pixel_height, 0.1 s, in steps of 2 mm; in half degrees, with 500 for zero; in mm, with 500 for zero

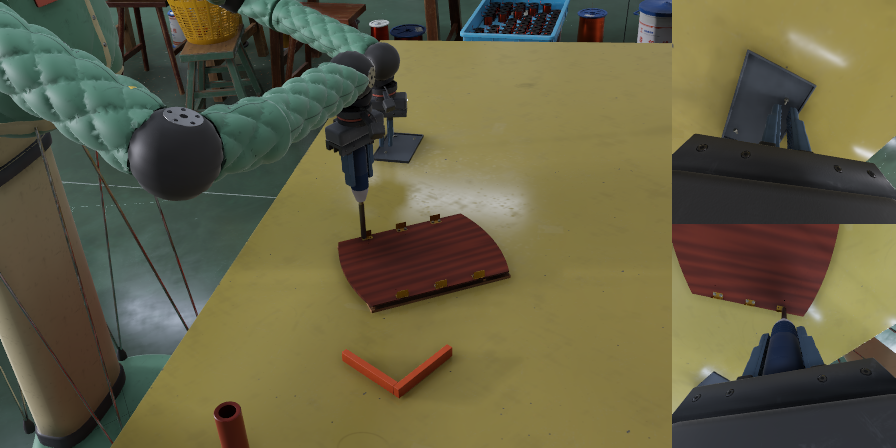R -20 724 1309, 0 100 3, -75 2 -66, 36. L 48 863 1723, 0 100 0, -99 0 11, 10. Camera 1655, -5 54 84, 100 9 0

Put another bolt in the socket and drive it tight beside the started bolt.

R358175465500500500464 L385144390500501500500
